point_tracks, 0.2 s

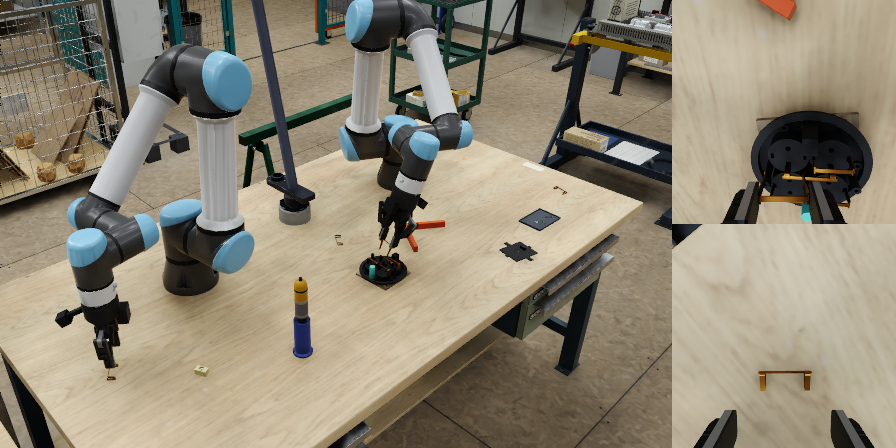R -496 279 1461, 1 85 52, -13 -52 85, 64. L 147 34 1801, -29 86 42, 62 51 -60, 35. Camera 1067, 0 -85 -52
0: (100.4, 306.2, 1.398)
1: (107.7, 362.2, 1.425)
2: (113.8, 336.3, 1.497)
10: (403.5, 196.9, 1.750)
11: (395.6, 240.7, 1.784)
12: (382.0, 230.2, 1.817)

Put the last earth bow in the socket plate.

0: (100.3, 306.2, 1.398)
1: (107.7, 362.2, 1.425)
2: (113.8, 336.2, 1.497)
10: (403.3, 198.9, 1.753)
11: (394.4, 241.7, 1.790)
12: (383.0, 232.8, 1.818)
